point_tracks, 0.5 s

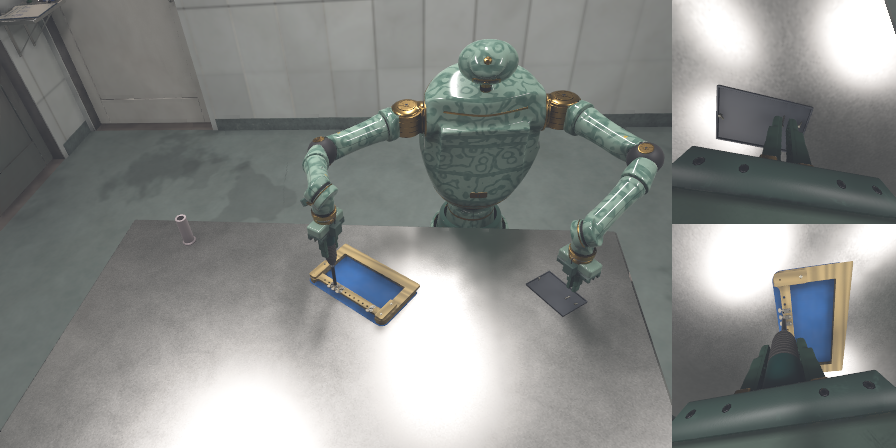R -18 72 1557, 10 74 66, 59 -58 56, 35. L 686 179 1549, 12 74 66, 49 54 -69, 8. Base. Camera 1282, -11 -74 -66
0: (323.9, 216.9, 1.477)
1: (322.9, 253.6, 1.542)
2: (334.2, 242.0, 1.573)
10: (579.7, 255.7, 1.470)
11: (576.0, 287.7, 1.540)
12: (568.3, 281.8, 1.559)
base: (0.000, 0.000, 0.000)

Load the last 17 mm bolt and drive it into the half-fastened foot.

0: (323.8, 216.4, 1.477)
1: (324.0, 252.1, 1.544)
2: (333.3, 242.6, 1.569)
10: (577.8, 262.0, 1.482)
11: (574.1, 293.7, 1.551)
12: (566.3, 287.4, 1.571)
